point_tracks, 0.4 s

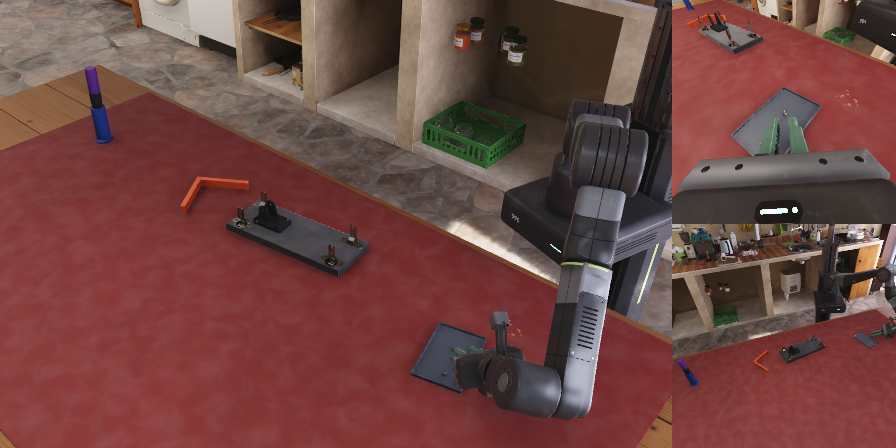R 229 229 1264, -21 -5 98, 97 -14 20, 13. Base. Camera 971, 0 -81 -59
0: (493.3, 369.5, 1.147)
1: (455.7, 354.4, 1.261)
2: (473.3, 351.0, 1.268)
base: (0.000, 0.000, 0.000)

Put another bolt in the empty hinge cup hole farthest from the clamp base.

0: (492.7, 372.1, 1.151)
1: (455.3, 356.7, 1.265)
2: (472.7, 353.3, 1.271)
